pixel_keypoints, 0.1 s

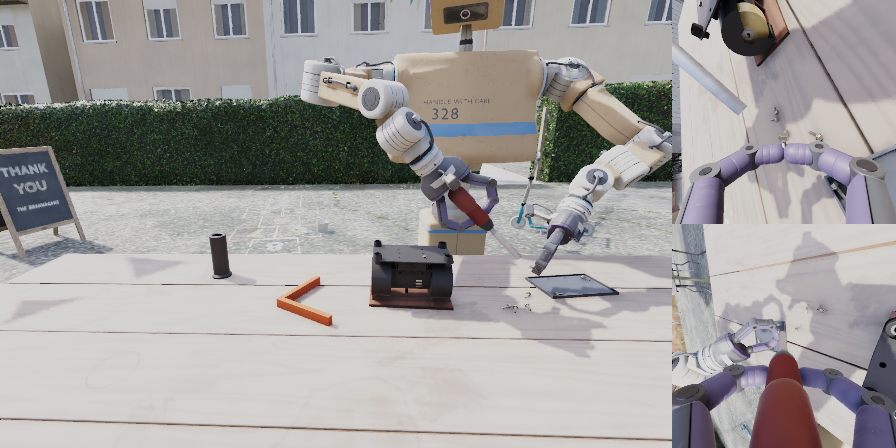R 285 -9 695, 71 68 19, -70 67 25, 23, tips 0 -20 130, 0 19 130. L 405 99 723, -60 78 -17, 33 43 84, 0, tips 0 8 127, 0 -7 128. Base. Camera 366, -2 -96 -28

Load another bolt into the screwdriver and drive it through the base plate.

R608432500653489503642503497t500514492i500478486 L723507502692574495697573492t500491494i500516488 B500500500
